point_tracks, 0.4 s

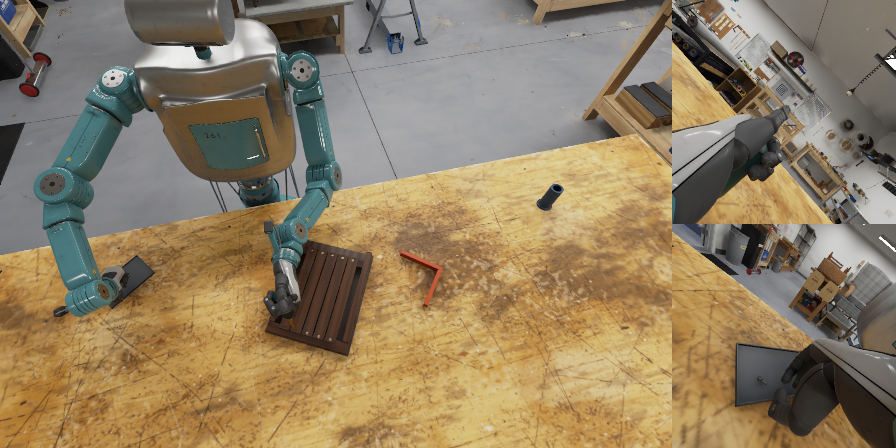R -624 196 1010, -9 56 83, -19 -82 53, 3, tips 18 34 107, 18 60 108, 6 44 74. L -159 191 699, -65 62 -44, -76 -51 40, 0, tips 65 -95 80, 22 -32 66, 5 -29 64. Base. Camera 961, -3 -54 -84
0: (103.6, 271.7, 0.911)
1: (121.9, 293.3, 1.004)
2: (123.0, 286.2, 1.017)
3: (0.018, 0.034, 0.107)
4: (0.018, 0.060, 0.108)
5: (0.006, 0.044, 0.074)
10: (297.8, 276.4, 0.752)
11: (253.3, 314.0, 0.703)
12: (259.9, 320.1, 0.695)
13: (0.065, -0.095, 0.080)
14: (0.022, -0.032, 0.066)
15: (0.005, -0.029, 0.064)
base: (0.000, 0.000, 0.000)

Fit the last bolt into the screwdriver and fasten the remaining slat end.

0: (105.2, 273.5, 0.925)
1: (122.2, 295.1, 1.017)
2: (122.9, 288.1, 1.029)
4: (0.019, 0.060, 0.108)
5: (0.006, 0.044, 0.075)
10: (299.4, 278.8, 0.761)
11: (256.3, 316.8, 0.712)
12: (263.0, 322.7, 0.704)
13: (0.065, -0.096, 0.080)
14: (0.022, -0.036, 0.062)
15: (0.005, -0.034, 0.058)
